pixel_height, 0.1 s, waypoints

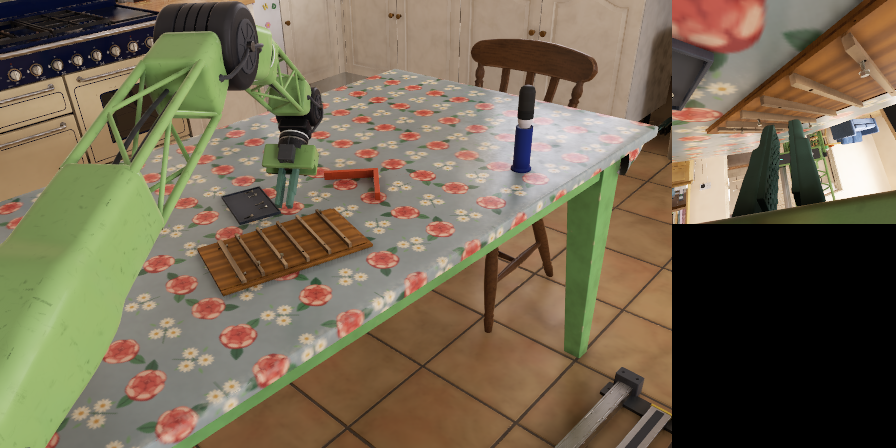R -154 585 1093, -16 65 -74, 98 3 -19, 12. Base. Camera 633, -4 50 87, 100 7 0

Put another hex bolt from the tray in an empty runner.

R281205045498521501500 B500500500
